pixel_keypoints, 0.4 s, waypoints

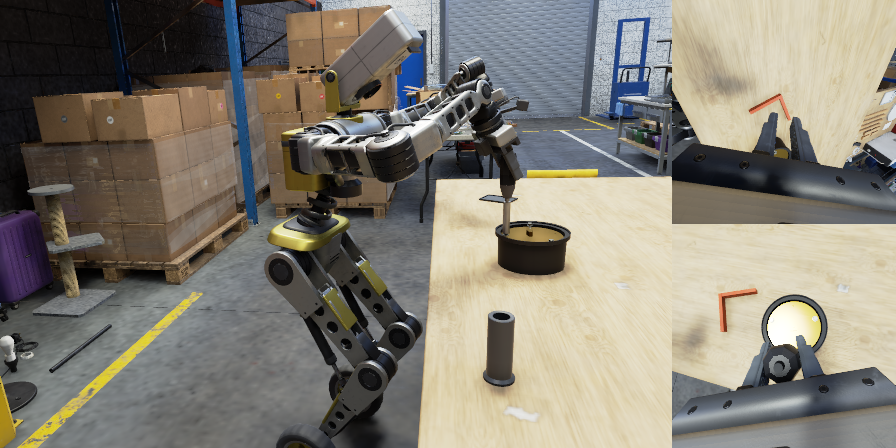R 412 -120 1172, 52 78 34, 23 25 -94, 34. L 489 -268 1486, 43 90 7, 78 -34 -52, 19. Base. Camera 467, -6 -96 -28

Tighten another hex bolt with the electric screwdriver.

R653363502668426499679430508 L646309500669360500656368500 B500500500
